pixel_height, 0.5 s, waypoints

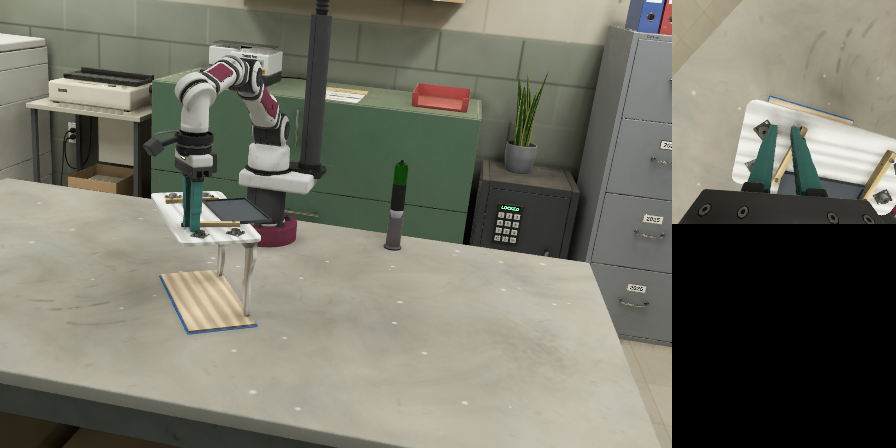R -231 462 1307, 0 100 0, -57 0 82, 19. Camera 669, 3 32 95, 100 -9 0

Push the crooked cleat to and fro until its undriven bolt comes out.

R191222207500500500509
